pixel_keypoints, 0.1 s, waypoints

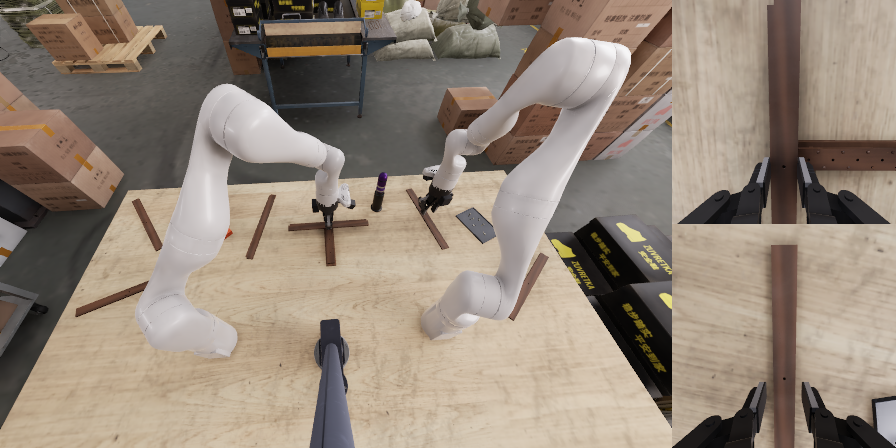R 367 -60 960, -2 57 82, 96 -22 18, 38. L -29 -10 929, 0 56 83, 8 83 -55, 28. Camera 814, 0 -56 -83

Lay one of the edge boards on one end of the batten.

R601449514585481514596477511 L491465499492501503491489496
